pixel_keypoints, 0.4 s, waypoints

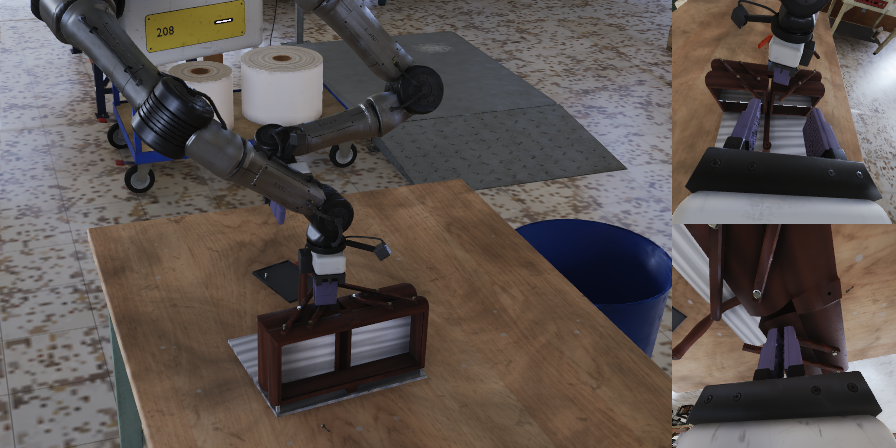R -20 129 1890, -3 89 46, 20 46 -87, 6. L -74 -24 1985, 31 74 -60, -94 14 -31, 54. Base. Camera 1174, 2 -89 -46

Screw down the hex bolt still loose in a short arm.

R490516499488599498489608500 L443413500 B500500500
